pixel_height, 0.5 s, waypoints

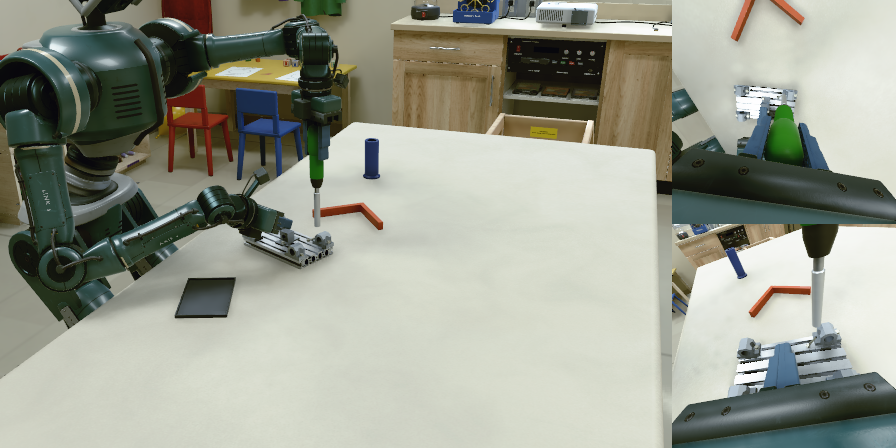R -116 617 1444, 58 47 66, 75 0 -66, 0. L -45 455 1442, -1 100 0, 62 1 -78, 36. Base. Camera 682, 0 39 92, 100 1 0

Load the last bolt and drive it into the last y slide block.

R284222065500500500501 L315153222500500500490
